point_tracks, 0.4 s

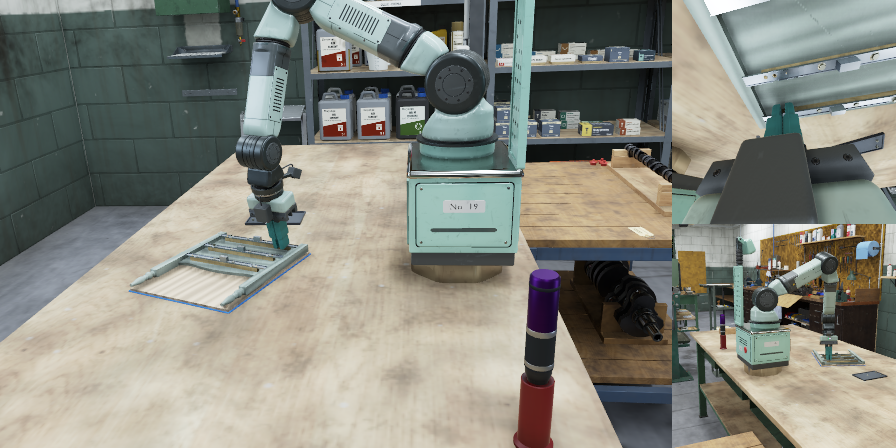R -124 39 1368, 16 84 52, -88 -11 45, 5. Camera 1284, -5 -94 -33
0: (268.6, 194.2, 1.306)
1: (284.7, 241.1, 1.363)
2: (275.1, 239.7, 1.374)

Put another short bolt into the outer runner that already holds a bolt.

0: (268.4, 194.0, 1.308)
1: (286.2, 241.2, 1.362)
2: (273.3, 239.3, 1.377)
